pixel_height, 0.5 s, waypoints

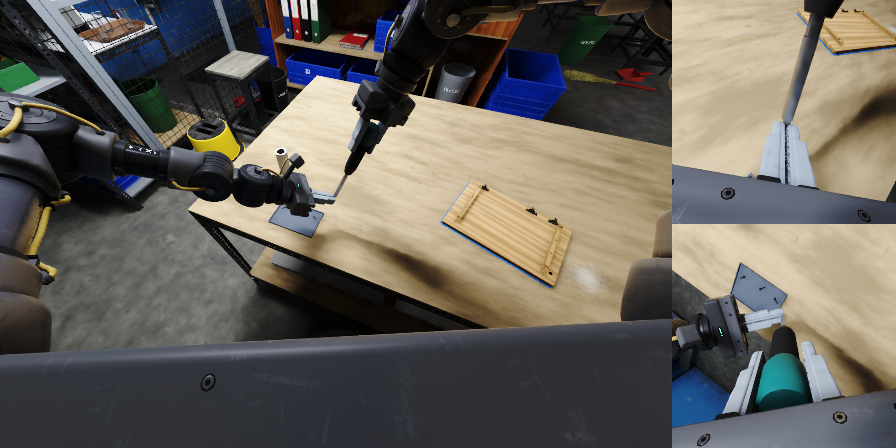R 58 327 419, -37 92 -11, 86 39 33, 36. L -17 483 395, 81 53 26, 30 0 -95, 2. Base. Camera 581, 0 84 54, 100 0 0

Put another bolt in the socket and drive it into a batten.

R361145255522444507465 L329198099500500500499 B500500500
